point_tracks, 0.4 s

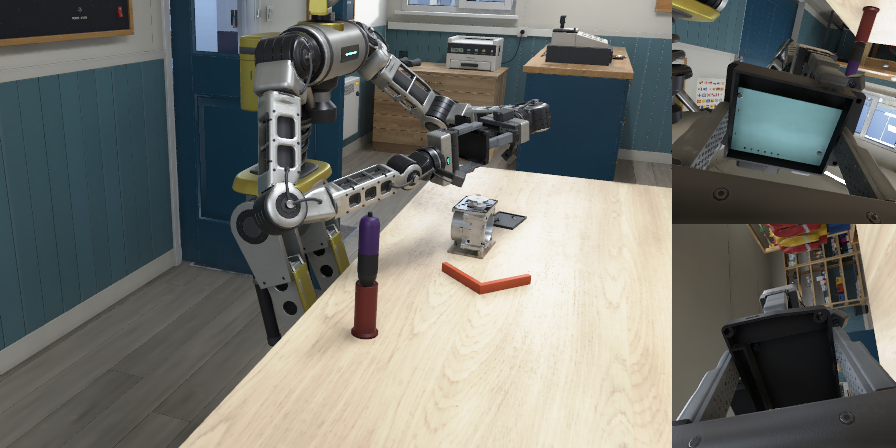R 307 -173 1529, 81 -32 48, 12 90 41, 77. L 308 -188 1558, -82 31 -48, 56 28 -78, 87. Base. Camera 1338, 3 -94 -33
0: (434.3, 159.3, 1.471)
1: (474.3, 122.7, 1.509)
2: (475.8, 164.8, 1.548)
10: (510.2, 125.6, 1.615)
11: (490.1, 143.4, 1.516)
12: (455.9, 134.4, 1.599)
base: (0.000, 0.000, 0.000)

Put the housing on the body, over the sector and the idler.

0: (434.6, 159.3, 1.470)
1: (474.2, 119.3, 1.506)
2: (475.8, 167.9, 1.552)
10: (510.3, 125.6, 1.615)
11: (488.5, 142.9, 1.519)
12: (457.4, 134.8, 1.595)
